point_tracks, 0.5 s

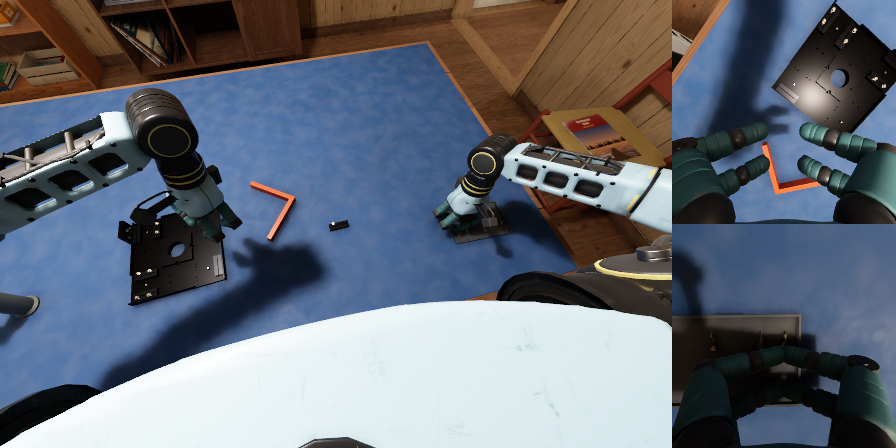R 305 5 668, 3 61 79, -98 17 -9, 0, tips 19 -6 109, 19 6 109, -19 5 108, -19 -5 108. L -242 6 500, -12 58 80, -81 -53 26, 26, tips 19 21 109, 19 -21 109, -19 -21 109, -19 21 109. Base. Camera 1361, 0 -44 -90
0: (471.2, 191.9, 0.573)
1: (457.1, 224.1, 0.669)
2: (449.8, 225.4, 0.667)
3: (0.019, -0.006, 0.109)
4: (0.019, 0.006, 0.109)
5: (-0.019, 0.005, 0.108)
6: (-0.019, -0.005, 0.108)
10: (188.9, 182.1, 0.404)
11: (201.7, 220.0, 0.506)
12: (217.7, 232.6, 0.494)
13: (0.019, 0.021, 0.109)
14: (0.019, -0.021, 0.109)
15: (-0.019, -0.021, 0.109)
16: (-0.019, 0.021, 0.109)
base: (0.000, 0.000, 0.000)

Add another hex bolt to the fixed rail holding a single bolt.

0: (476.6, 180.6, 0.538)
1: (459.8, 217.5, 0.632)
2: (451.7, 217.7, 0.632)
3: (0.019, -0.002, 0.106)
4: (0.019, -0.001, 0.104)
5: (-0.019, 0.000, 0.105)
6: (-0.019, -0.001, 0.105)
10: (189.0, 182.0, 0.404)
11: (201.7, 219.9, 0.506)
12: (217.8, 232.5, 0.494)
